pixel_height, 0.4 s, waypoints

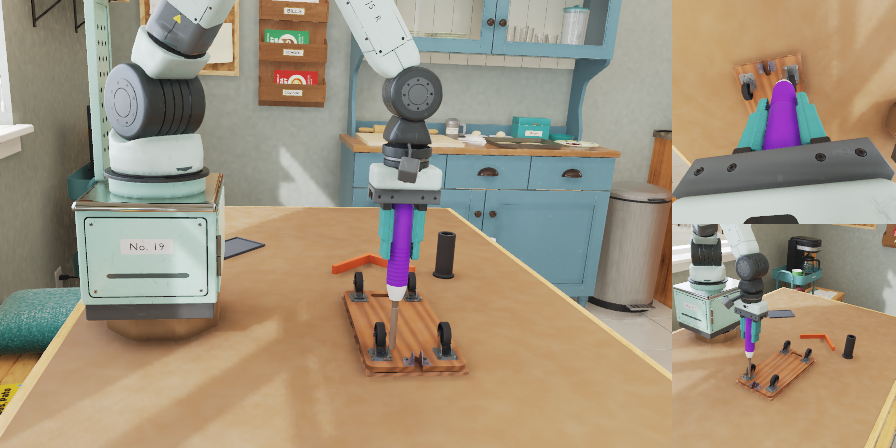R 103 262 844, -1 100 -1, -99 -1 -11, 32. Camera 453, 1 26 97, 100 -4 0

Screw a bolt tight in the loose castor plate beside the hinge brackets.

R398253184500500500469
